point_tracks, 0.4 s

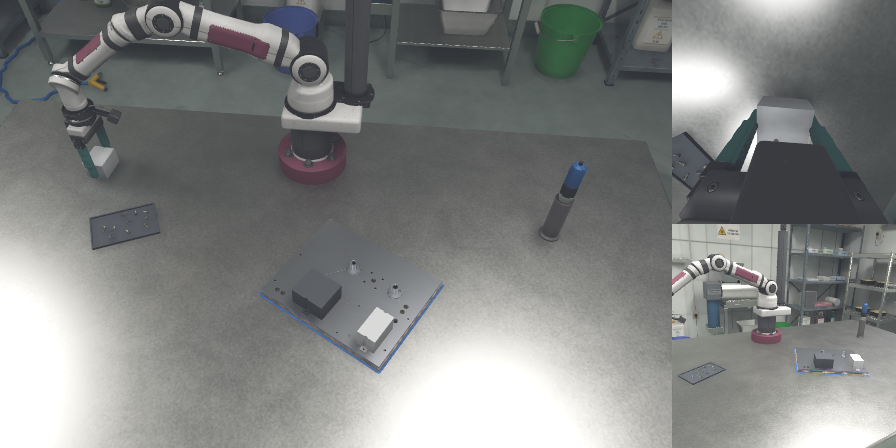R -582 -152 1378, -1 65 76, 20 -74 64, 66. Camera 965, 0 -65 -76
0: (84.0, 123.6, 1.287)
1: (91.9, 173.5, 1.351)
2: (108.2, 150.4, 1.406)

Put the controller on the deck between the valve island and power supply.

0: (88.7, 112.5, 1.268)
1: (96.2, 165.8, 1.314)
2: (110.5, 149.1, 1.372)
